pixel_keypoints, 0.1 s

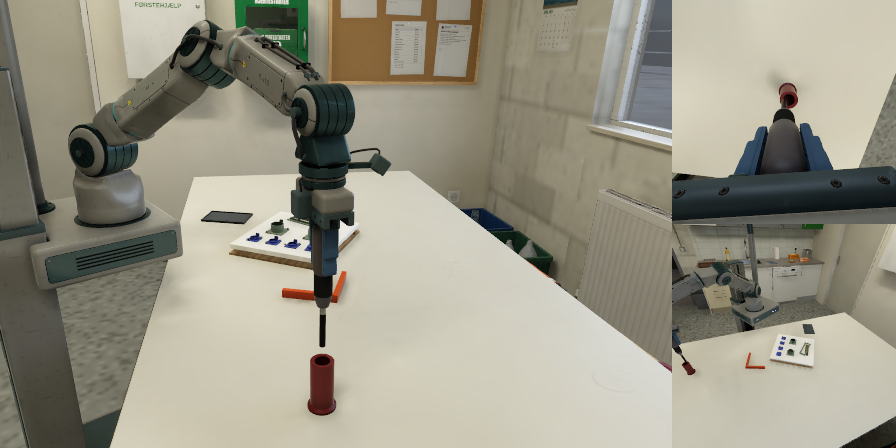R -19 57 758, -1 94 34, 41 31 -86, 34. Base. Camera 569, 2 -94 -34

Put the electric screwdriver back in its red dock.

R486443485481551482492568492 B500500500
